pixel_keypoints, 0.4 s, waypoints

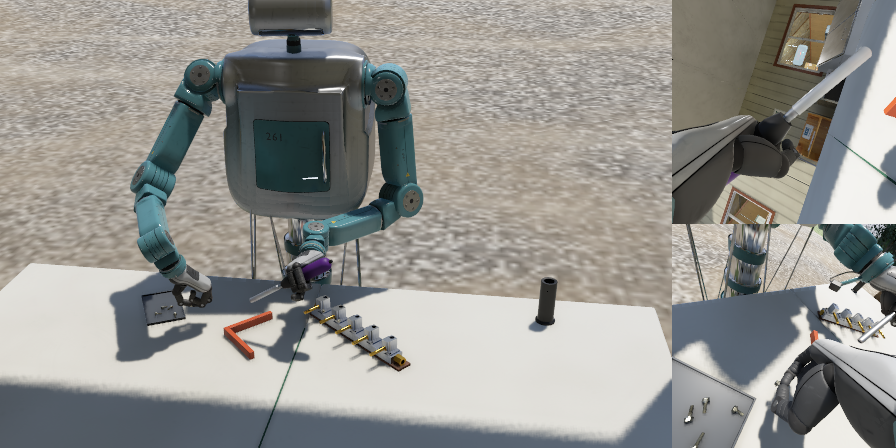R -359 209 1982, -23 82 53, 96 11 24, 0, tips 18 40 105, 19 54 107, 7 45 63. L -67 178 1822, 22 87 -44, 45 31 84, 0, tips 35 -64 103, 20 -37 68, 5 -37 67. Base. Camera 1841, -2 -90 -43

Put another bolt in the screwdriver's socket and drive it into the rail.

R369573485363622494371626490t500503498i501496498m500500500 L457546499469618501465615500t499498499i501492490m500490490
